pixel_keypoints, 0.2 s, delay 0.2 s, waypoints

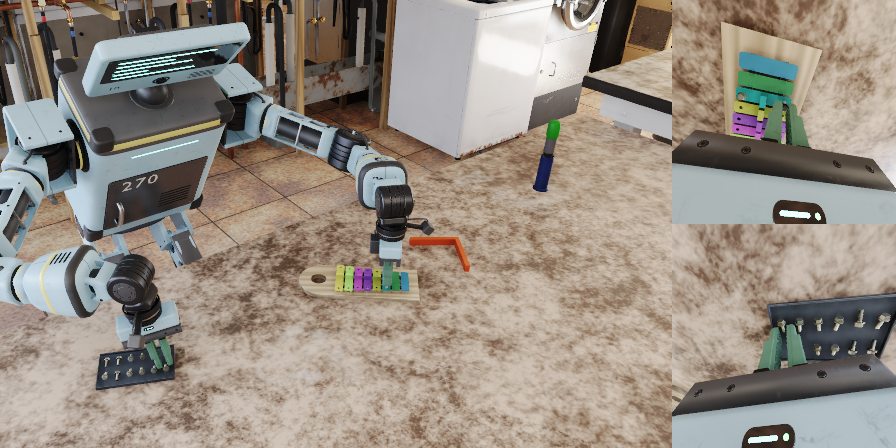R -345 271 1244, 12 82 56, -94 28 -20, 10. L 119 127 1455, -3 85 52, -5 52 -85, 7. Base. Camera 915, 3 -85 -53

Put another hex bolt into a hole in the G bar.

R310638503337700503319708502 L553516503550585505549577501 B500501500
